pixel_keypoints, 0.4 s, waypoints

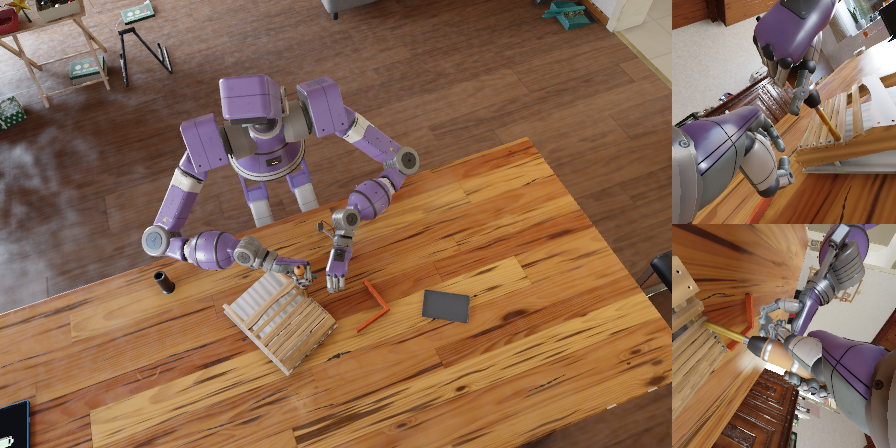R -77 205 1585, 48 87 -14, 86 -43 26, 0, tips 66 96 78, 21 32 75, 5 28 62, -11 27 52. L -7 204 1687, -1 85 52, 19 -51 84, 2, tips 18 -34 106, 18 -60 108, 7 -43 74, -10 -40 66. Base. Camera 2397, -7 -53 -84

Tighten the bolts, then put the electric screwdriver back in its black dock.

R454550503470605502476600502t497500502i500501495m501502497r500502498 L497548500498591502496599498t500500500i500500500m500500500r500500500 B500500500
